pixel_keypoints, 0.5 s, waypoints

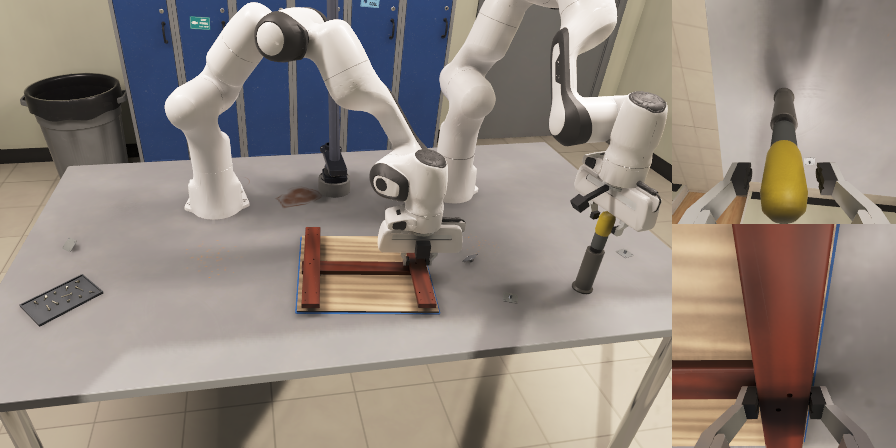R 201 89 1289, -2 83 55, 100 0 2, 40. L 603 -6 1165, 0 83 56, -33 -52 79, 56. Camera 1576, 2 -84 -55

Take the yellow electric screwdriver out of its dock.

R585495502570555502590555502 L783426501762491486771502516
